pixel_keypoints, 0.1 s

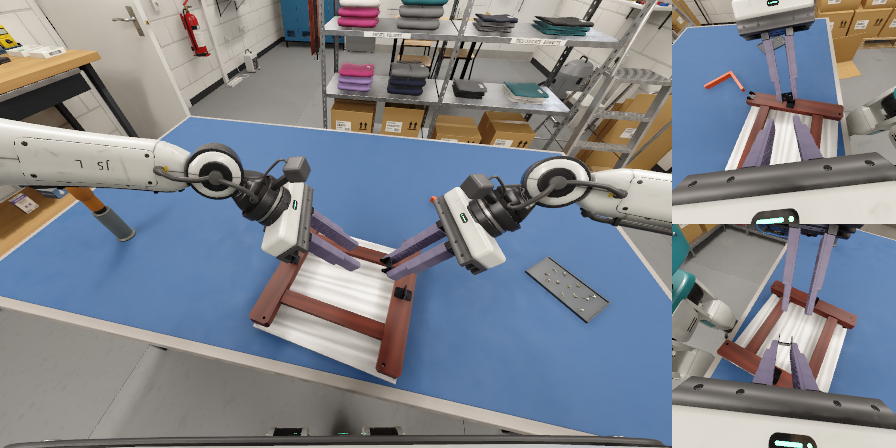R 109 79 453, -65 52 56, -2 -75 67, 23. L 27 56 445, 69 48 55, 0 75 -66, 34. Base. Camera 548, 0 -66 -75

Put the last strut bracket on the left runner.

R599519546545567555544554520 L473500509521565510519529509 B500500500
